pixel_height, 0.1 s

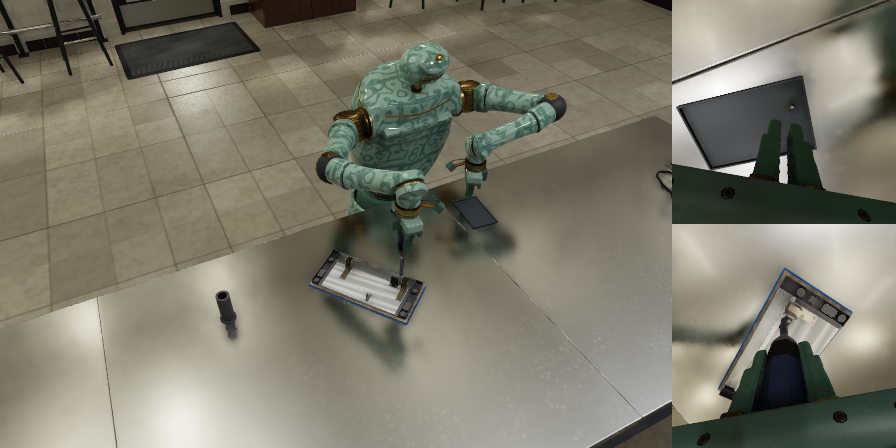R 169 1001 983, 0 100 0, 28 0 -96, 30. L 445 1140 1357, 0 100 0, 13 0 99, 8. Base. Camera 1192, -2 68 73, 100 2 0

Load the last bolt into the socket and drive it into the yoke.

R403246179500500501470 L468194052500500500501 B500500500
